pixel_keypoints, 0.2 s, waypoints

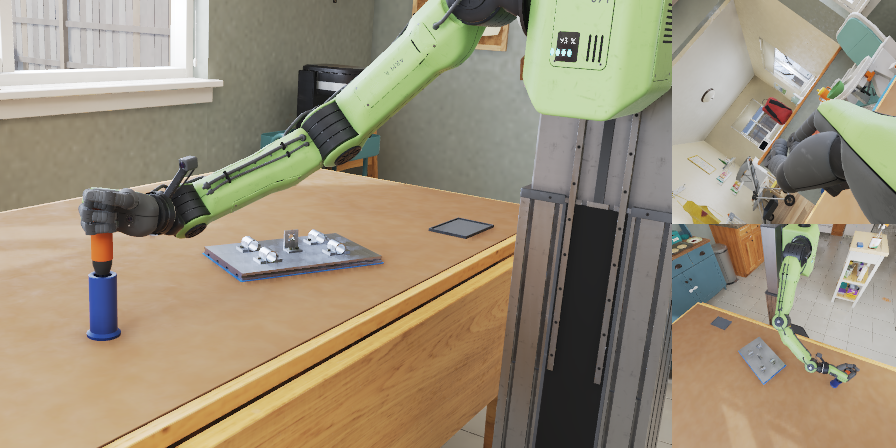R -307 -13 1057, 17 18 -97, -97 -12 -19, 0, tips 35 65 102, 20 40 65, 5 39 65, -10 37 58. Base. Camera 466, 5 -97 -25

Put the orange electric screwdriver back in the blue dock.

R277468501276492502260489501t499500500i501507494m501508494r499507497
